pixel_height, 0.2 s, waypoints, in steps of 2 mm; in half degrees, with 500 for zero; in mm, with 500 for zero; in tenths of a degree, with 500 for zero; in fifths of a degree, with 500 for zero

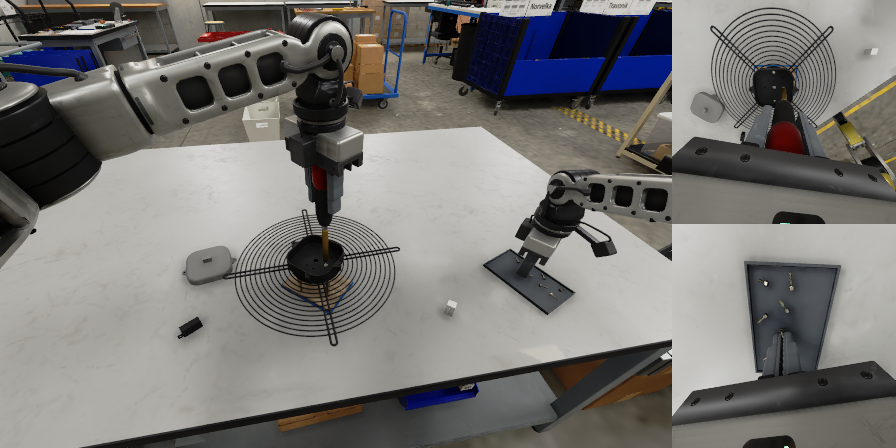R 408 481 420, 1 100 0, -70 0 -72, 2. L -18 266 379, 0 100 1, 70 0 -71, 35. Base. Head 0 40. Camera 1256, 0 64 77, 100 0 0

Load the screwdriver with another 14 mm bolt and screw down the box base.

R523269387500500500498 L323198495500500500490 B500500500 E499500
